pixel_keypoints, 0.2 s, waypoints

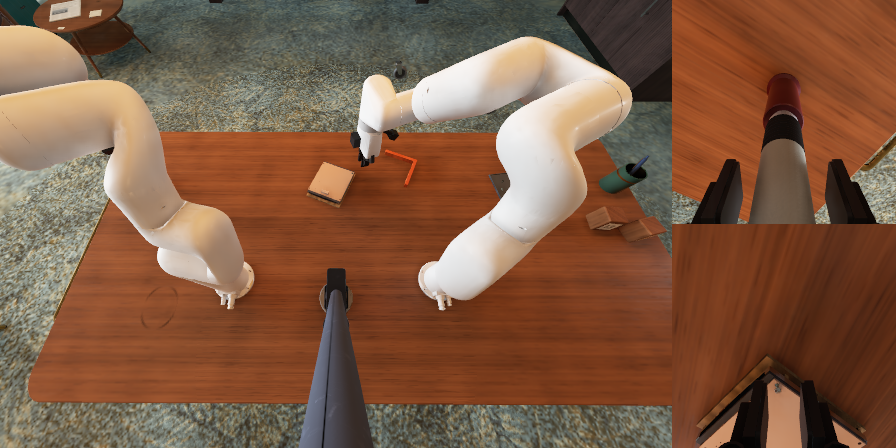R 100 -234 852, -3 44 90, 33 85 -41, 20. L -671 -244 760, 0 42 91, -85 48 -22, 52. Camera 786, 0 -42 -91

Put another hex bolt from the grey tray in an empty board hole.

R547351492540391487542399489 L254338500280390501299379499
